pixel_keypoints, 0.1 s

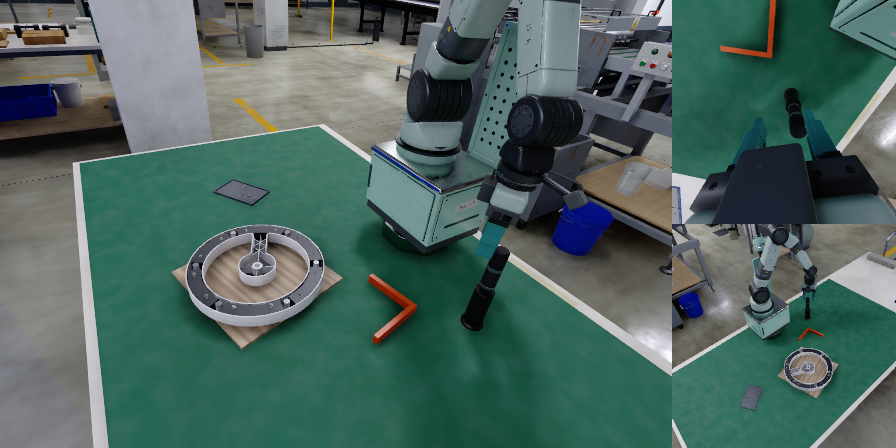R 276 30 660, -11 79 60, 47 -49 74, 55. Camera 616, 6 -81 -58

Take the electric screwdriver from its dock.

R690435503665539499666506502
